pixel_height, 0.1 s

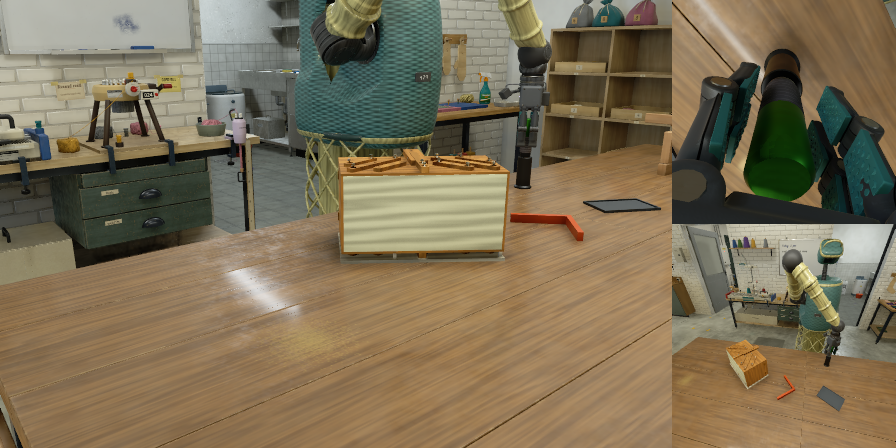R 530 249 1644, -1 100 0, 27 0 96, 48. Base. Camera 387, 0 29 96, 100 1 0

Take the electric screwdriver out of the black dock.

R525142127500500499501 B500500500
